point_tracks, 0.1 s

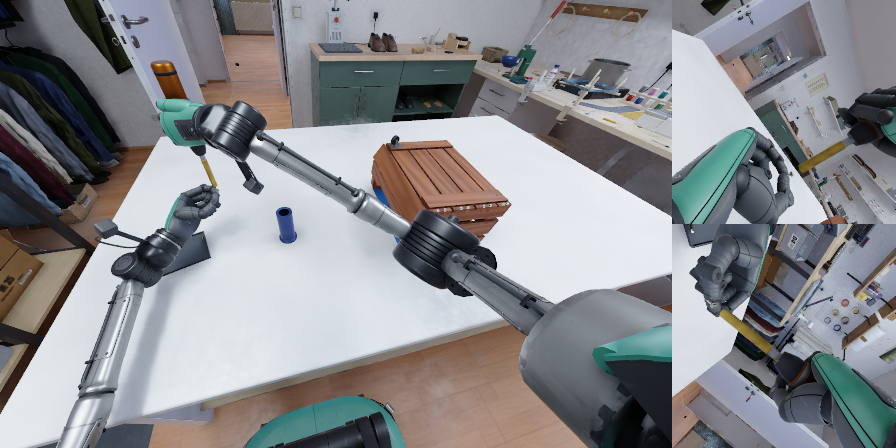R -281 -215 460, -24 -64 73, -96 26 -9, 0, tips 34 64 102, 20 39 66, 5 37 66, -9 34 62, -22 32 59. L -271 -74 528, 87 -45 20, 48 66 -57, 0, tips 17 -40 106, 19 -52 108, 7 -45 65, -10 -42 57, -21 -41 52. Base. Head -14 37. Camera 1243, 4 -67 -74
0: (183.2, 139.4, 0.372)
1: (203.1, 117.3, 0.461)
2: (193.2, 119.4, 0.460)
3: (0.034, 0.064, 0.102)
4: (0.020, 0.039, 0.066)
5: (0.005, 0.037, 0.066)
6: (-0.009, 0.034, 0.062)
7: (-0.022, 0.032, 0.059)
10: (168.2, 214.1, 0.504)
11: (220.8, 193.9, 0.523)
12: (219.2, 189.0, 0.534)
13: (0.017, -0.040, 0.106)
14: (0.019, -0.052, 0.108)
15: (0.007, -0.045, 0.065)
16: (-0.010, -0.042, 0.057)
17: (-0.021, -0.041, 0.052)
base: (0.000, 0.000, 0.000)
head: (-0.240, 0.652)

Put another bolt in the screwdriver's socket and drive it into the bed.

0: (182.9, 138.7, 0.371)
1: (203.0, 117.0, 0.461)
2: (193.0, 119.1, 0.459)
3: (0.034, 0.065, 0.102)
4: (0.021, 0.047, 0.057)
5: (0.005, 0.048, 0.059)
6: (-0.011, 0.044, 0.055)
7: (-0.022, 0.041, 0.047)
10: (168.2, 214.1, 0.504)
11: (220.7, 193.7, 0.521)
12: (219.2, 188.8, 0.533)
13: (0.017, -0.043, 0.104)
14: (0.020, -0.048, 0.106)
